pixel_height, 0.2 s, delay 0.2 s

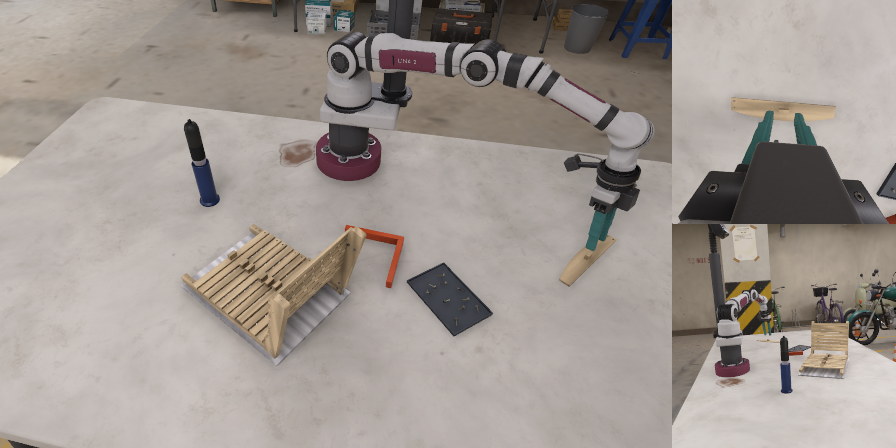R 529 706 666, 9 99 -12, -76 -1 -65, 30. Camera 765, 0 70 71, 100 1 0

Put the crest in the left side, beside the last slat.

R595240053500500500500
